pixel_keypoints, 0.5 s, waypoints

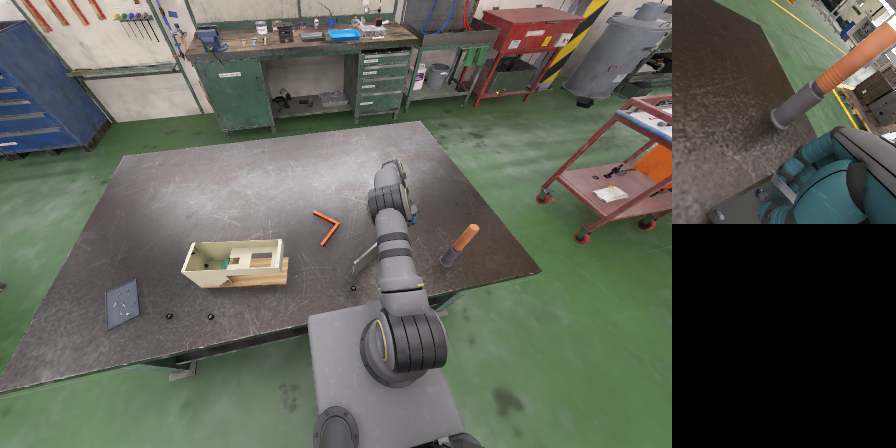R 273 -17 880, 0 60 80, 68 59 -44, 11, tips 13 30 103, 17 51 104, 4 54 105. Base. Camera 1551, 0 -59 -81

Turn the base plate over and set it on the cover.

R576461500566490497570494503t500507499i500494500m500494500
